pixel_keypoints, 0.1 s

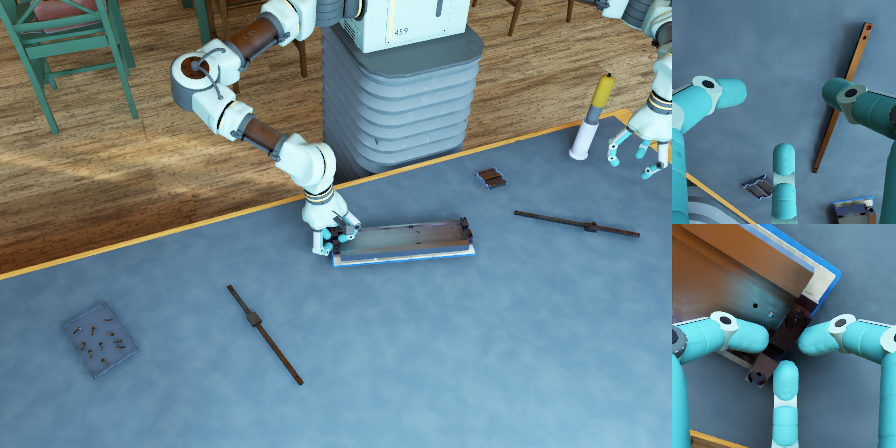R -6 41 1284, 17 66 73, -98 19 6, 22, tips 0 -20 133, 16 10 132, -15 10 131. L 659 -137 1280, 0 68 74, 36 69 -63, 59, tips 0 38 146, 33 -19 147, -32 -19 147. Base. Camera 986, 0 -68 -73

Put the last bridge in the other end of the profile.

R487466494506519495485524494t500498500i503502501m496501501 L816341500808425498782389502t500500500i500500500m500500500 B500500500
